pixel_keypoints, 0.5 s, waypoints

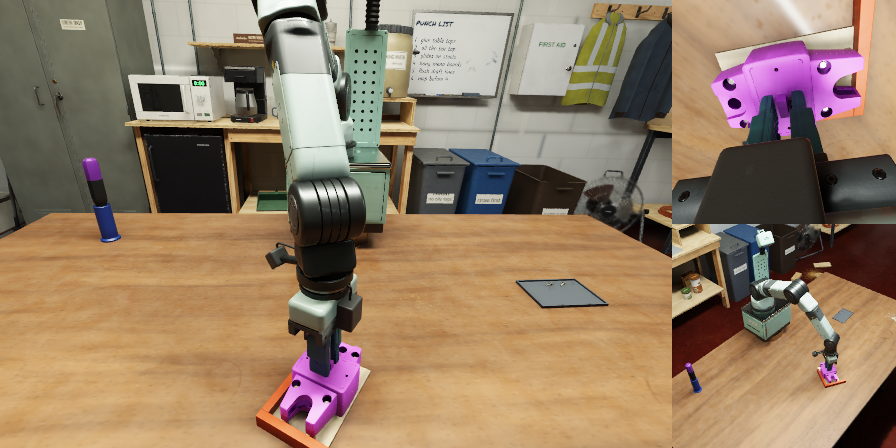R -16 189 463, -2 91 41, -47 35 -81, 16. Camera 1187, 3 -91 -41

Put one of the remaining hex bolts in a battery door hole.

R489545457
